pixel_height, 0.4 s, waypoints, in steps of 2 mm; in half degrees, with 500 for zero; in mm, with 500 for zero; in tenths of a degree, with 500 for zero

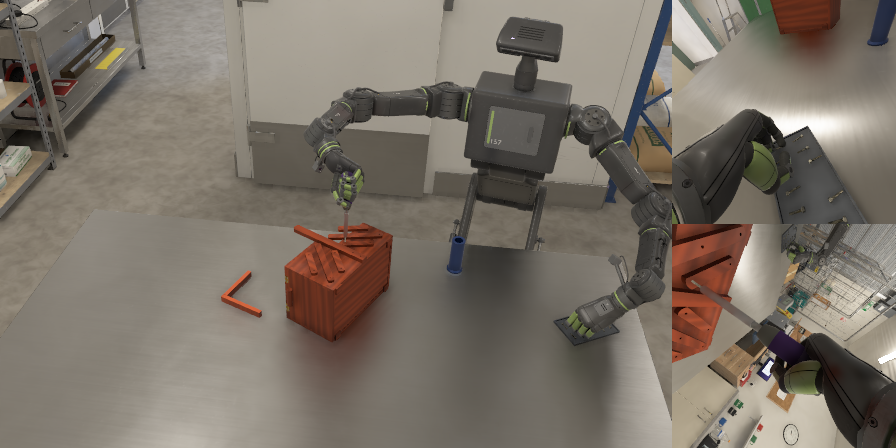R 29 959 1365, -19 27 -94, 97 20 -14, 0, tips 36 62 103, 20 35 71, 5 34 70, -9 31 66, -21 38 54. L 674 1307 1292, -10 96 27, 94 0 33, 0, tips 18 -35 106, 19 -58 108, 7 -43 74, -10 -40 66, -22 -39 60. Base. Camera 2090, 1 60 80, 100 -1 0

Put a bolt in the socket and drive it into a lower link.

R341203564500500500500t499502499i501510486m499509488r499512486l501501499 L577326392500500500501t500500500i500499500m500500499r500500499l500500500 B500500500
